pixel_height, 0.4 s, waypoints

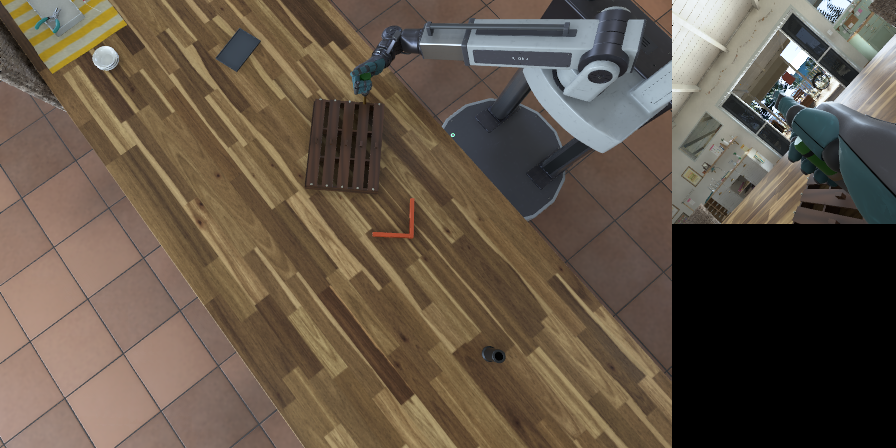R 75 1214 650, 11 -8 -99, -99 -11 -10, 0, tips 66 95 79, 21 40 79, 5 36 76, -11 35 75, -28 39 75. Base. Camera 1434, -2 98 21, 100 2 0

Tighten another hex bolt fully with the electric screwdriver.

R367092222499500500500t498501500i500499494m500501493r500500494l500499497
